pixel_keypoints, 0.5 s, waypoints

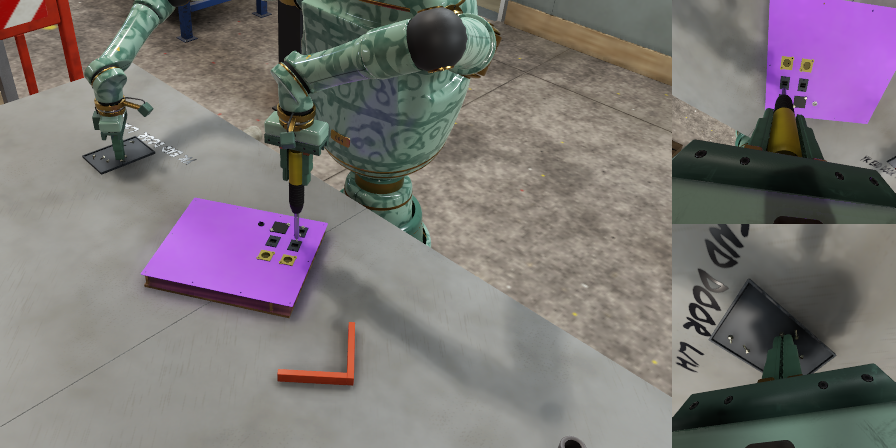R -532 -173 1712, -4 78 63, 12 63 -77, 2. L -76 -94 1347, -3 78 63, -93 -25 26, 30. Base. Camera 972, 4 -78 -63

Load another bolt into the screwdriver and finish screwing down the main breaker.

R277330500285391499284397502 L460351503450426502470434504 B500500500
